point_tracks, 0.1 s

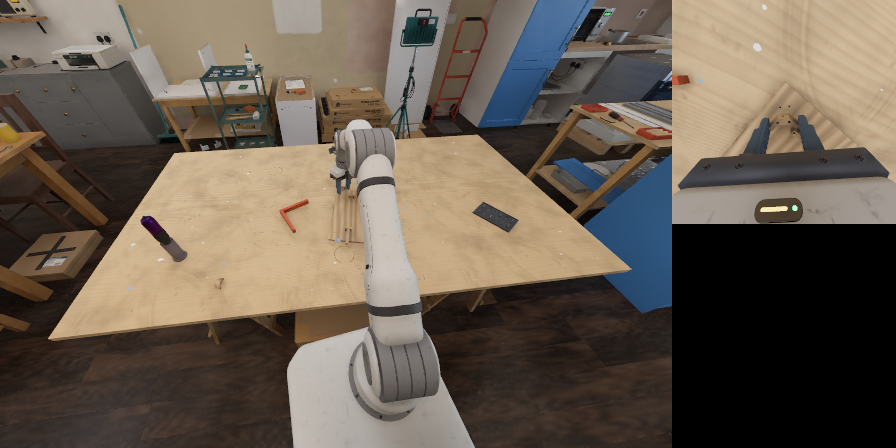R 32 -154 982, 0 67 74, 78 -47 42, 40. Base. Head -14 48. Camera 675, 0 -67 -74
0: (343.2, 164.2, 0.892)
1: (337.1, 190.6, 0.969)
2: (347.5, 185.2, 0.994)
base: (0.000, 0.000, 0.000)
head: (-0.252, 0.836)

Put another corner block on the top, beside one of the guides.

0: (343.3, 166.4, 0.900)
1: (337.8, 192.2, 0.979)
2: (347.5, 187.0, 1.002)
